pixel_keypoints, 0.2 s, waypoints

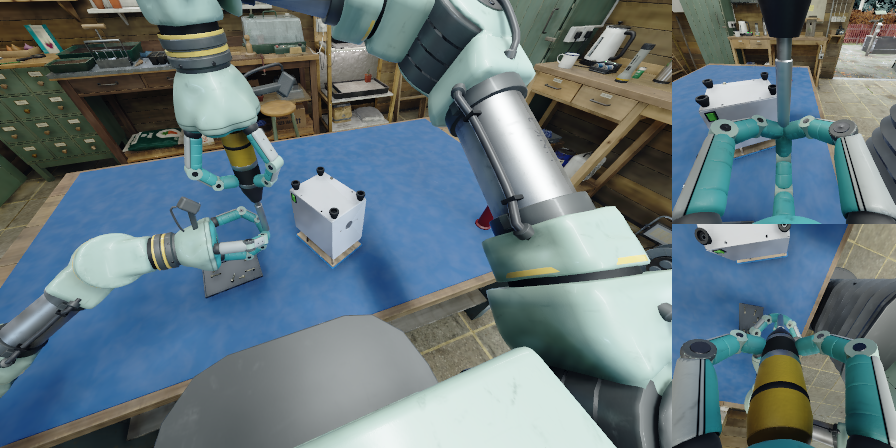R -135 -64 353, 3 69 73, 11 72 -69, 31, tips 0 -29 134, 21 9 133, -16 8 131. L -131 18 452, 90 -16 41, 43 21 -87, 0, tips 0 7 133, 7 -5 133, -6 -4 133. Base. Head -19 47. Camera 567, 0 -68 -73

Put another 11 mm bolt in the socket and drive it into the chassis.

R379306501413425487407445514t500516492i479487483m517492487 L362531500t500496497i495504496m505503496 B500500500 E501500
